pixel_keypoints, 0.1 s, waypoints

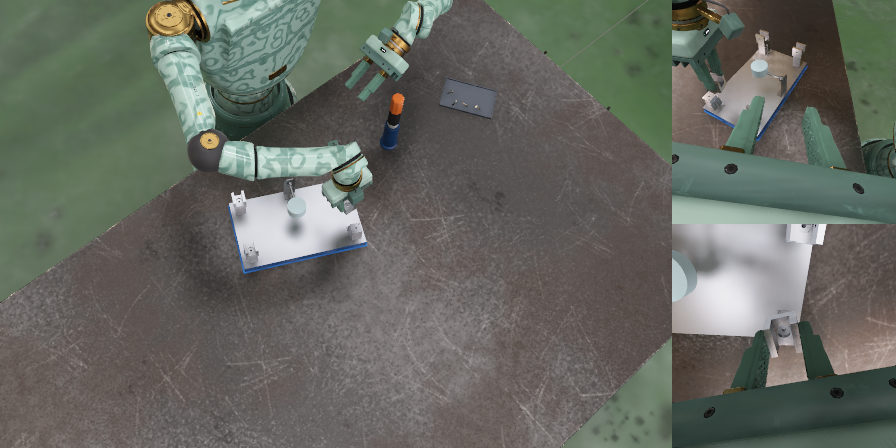R 28 -52 1863, 3 40 92, 83 -53 20, 30. L 50 -317 1839, -65 74 16, -61 -64 48, 40. Base. Camera 1795, 6 -42 -90

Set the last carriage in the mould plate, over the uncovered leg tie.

R517461503509495504516493500 L554239500512288500528309500 B500500500
